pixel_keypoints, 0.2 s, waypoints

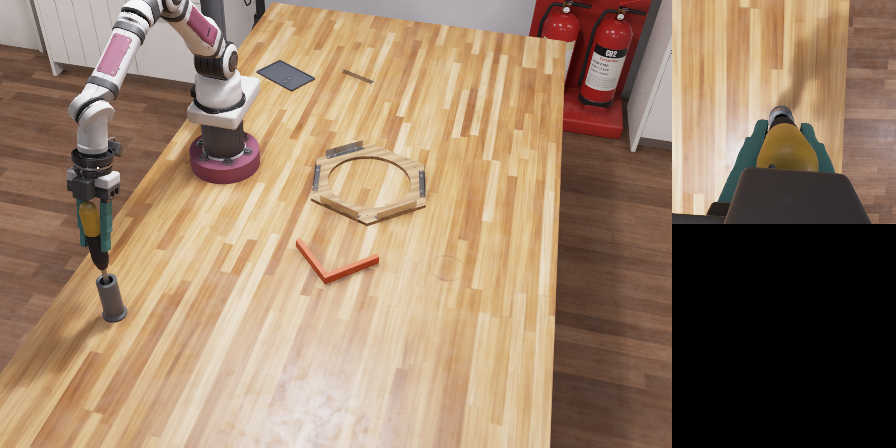R -433 32 1327, -11 90 43, -95 -22 21, 31. Camera 1107, 2 -75 -66

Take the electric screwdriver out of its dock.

R255411482262508486251503481
